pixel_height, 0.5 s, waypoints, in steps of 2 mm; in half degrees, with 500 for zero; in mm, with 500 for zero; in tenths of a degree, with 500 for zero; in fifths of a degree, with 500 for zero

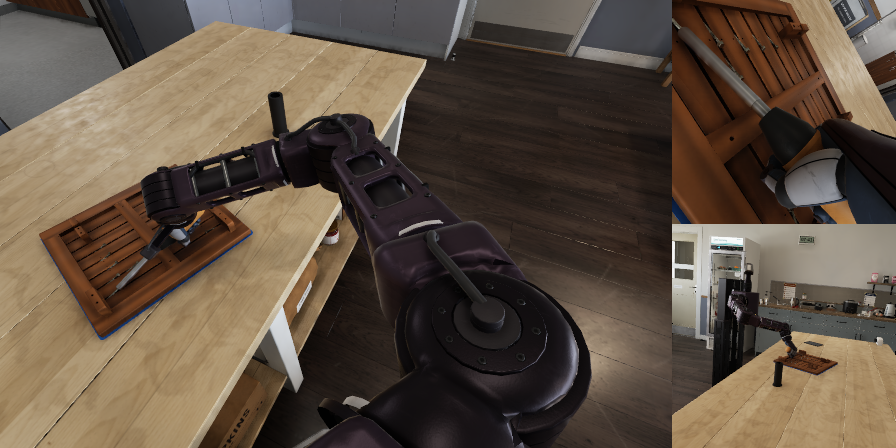R -290 520 396, 23 97 12, -83 13 55, 0, tips 30 49 89, 16 30 69, 4 29 69, -7 22 64, -18 25 65. Base. Head -51 50. Camera 1300, 0 77 64, 100 0 0

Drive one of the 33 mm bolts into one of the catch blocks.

R193236391501499499500t499513492i500506474m501508473r499512474l499508472 B500500500
